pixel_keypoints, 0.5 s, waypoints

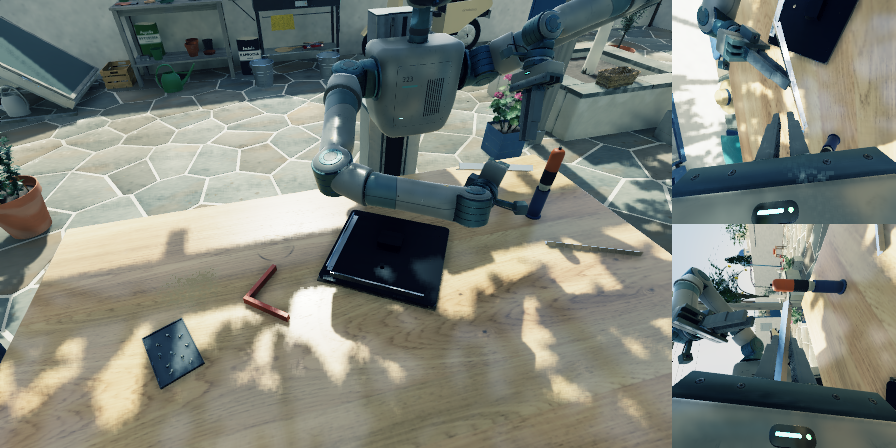R 422 -140 939, 54 -41 74, -19 80 58, 20. L 490 -225 926, -8 99 11, -21 -13 97, 13. Base. Camera 743, -3 -76 -64

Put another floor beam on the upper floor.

R647442486669410474664419466 L686313502677385496686383496 B500500500
